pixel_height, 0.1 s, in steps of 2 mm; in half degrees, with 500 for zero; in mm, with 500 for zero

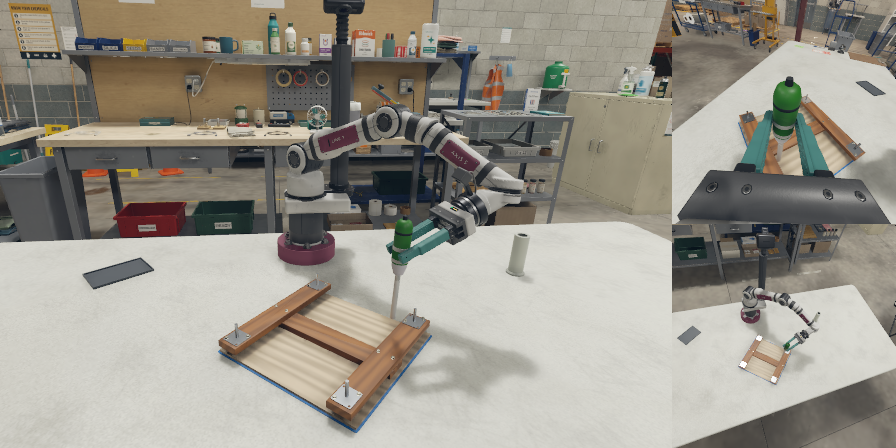R 119 304 652, -85 38 -36, -40 -3 92, 31. Camera 1278, 1 36 93, 100 -2 0

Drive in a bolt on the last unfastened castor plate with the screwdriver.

R404245486498509497469
